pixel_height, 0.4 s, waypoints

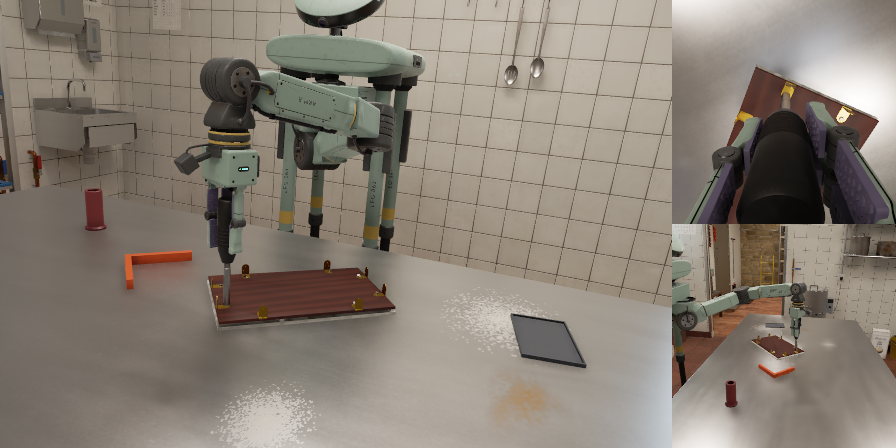R -155 267 762, 1 100 -3, -67 2 74, 34. Base. Camera 403, 2 29 96, 100 -8 0

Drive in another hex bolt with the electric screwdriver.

R227242130500500500467 B500500500
